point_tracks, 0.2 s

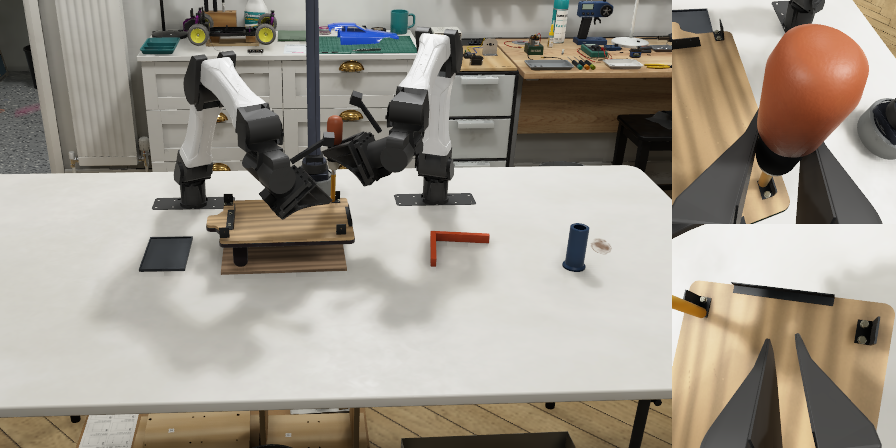R -22 -56 1673, 55 54 64, 41 49 -77, 16. L -12 -161 1742, -83 26 49, 37 -40 84, 29. Camera 835, 0 -90 -44
0: (291.1, 162.1, 1.596)
1: (321.0, 191.9, 1.687)
2: (328.0, 200.1, 1.659)
10: (376.9, 131.4, 1.683)
11: (333.7, 145.1, 1.762)
12: (325.3, 152.5, 1.721)

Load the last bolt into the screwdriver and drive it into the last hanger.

0: (291.1, 162.0, 1.596)
1: (321.0, 191.9, 1.687)
2: (328.0, 200.0, 1.659)
10: (376.9, 131.6, 1.683)
11: (332.9, 146.1, 1.758)
12: (326.2, 151.9, 1.726)
